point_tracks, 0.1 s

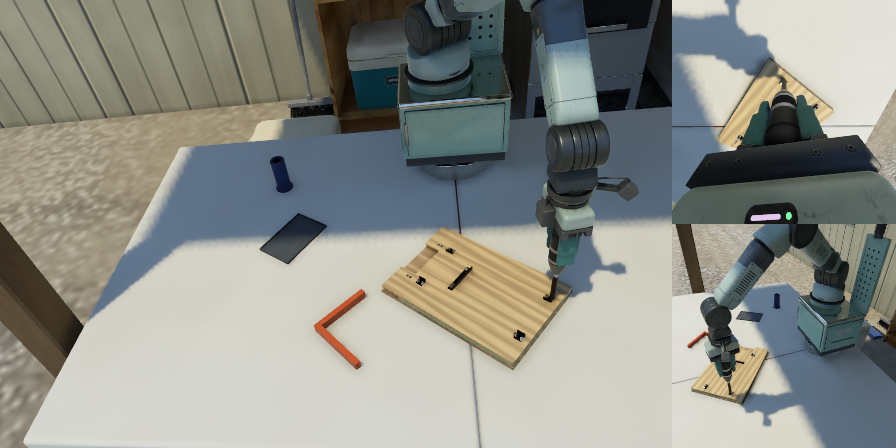R 398 46 951, 17 73 66, 8 66 -75, 36. Camera 1654, -16 -73 -67
0: (567.4, 197.4, 0.871)
1: (553.4, 238.1, 0.971)
2: (565.6, 260.0, 0.930)

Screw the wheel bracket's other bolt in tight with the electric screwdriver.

0: (568.6, 197.7, 0.870)
1: (557.9, 245.1, 0.958)
2: (562.3, 253.0, 0.943)
